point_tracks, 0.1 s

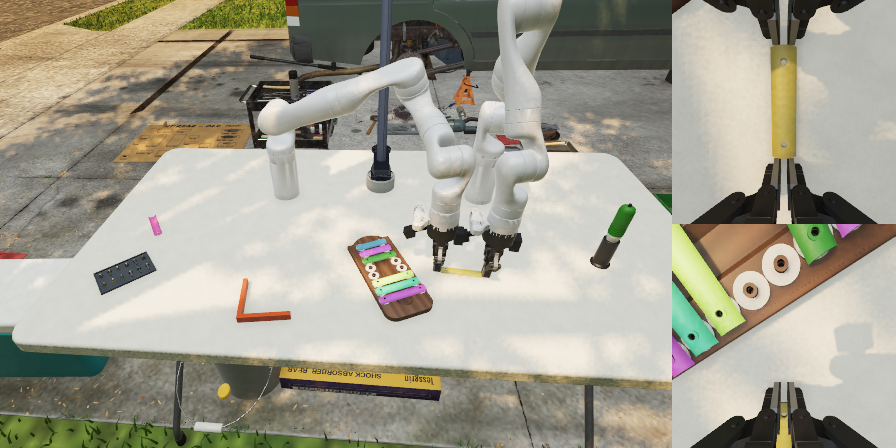R 276 104 1073, 6 78 62, 22 -62 76, 6. L 400 117 1048, 0 78 63, 22 -61 76, 6. Camera 790, -3 -78 -62
0: (441.4, 227.1, 0.999)
1: (436.7, 264.9, 1.063)
2: (436.9, 258.2, 1.083)
10: (498.1, 232.7, 0.972)
11: (486.1, 263.9, 1.057)
12: (486.8, 270.8, 1.038)

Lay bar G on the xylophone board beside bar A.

0: (443.0, 224.0, 0.993)
1: (438.5, 262.5, 1.057)
2: (438.8, 255.5, 1.077)
10: (497.5, 230.2, 0.968)
11: (485.3, 261.4, 1.054)
12: (486.0, 268.8, 1.033)
